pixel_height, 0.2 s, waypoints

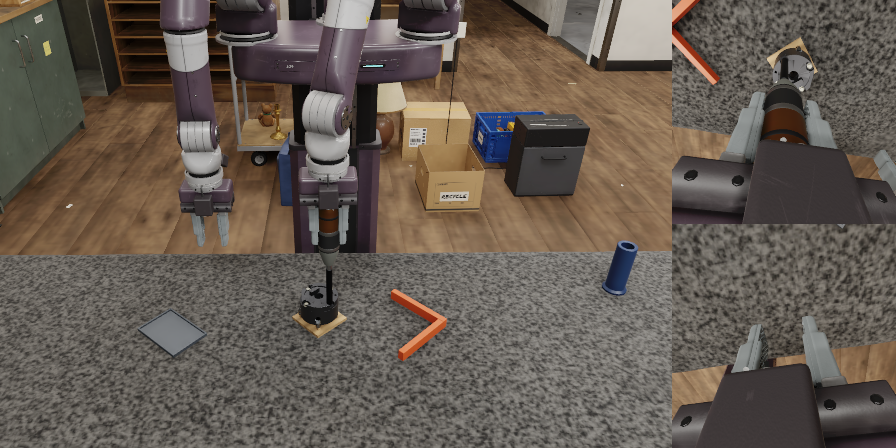R -247 616 943, 0 100 1, -100 0 -2, 36. L -13 533 826, 0 100 1, -100 0 -3, 37. Base. Camera 748, 0 53 85, 100 0 0

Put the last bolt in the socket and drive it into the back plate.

R212237132 L328236210500500500490 B500500500
